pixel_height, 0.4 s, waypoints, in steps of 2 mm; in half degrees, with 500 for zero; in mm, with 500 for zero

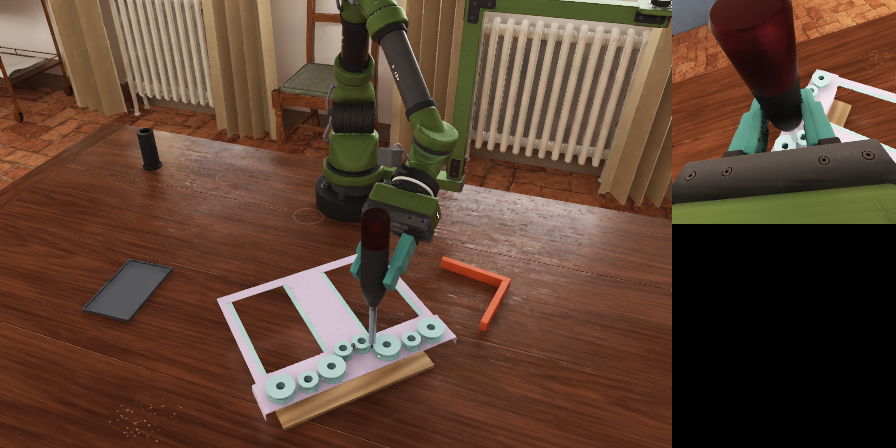R 45 504 588, -42 50 -75, -87 0 49, 38. Camera 1478, -1 58 81, 100 1 0

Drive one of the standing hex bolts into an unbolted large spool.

R374275485501500500490
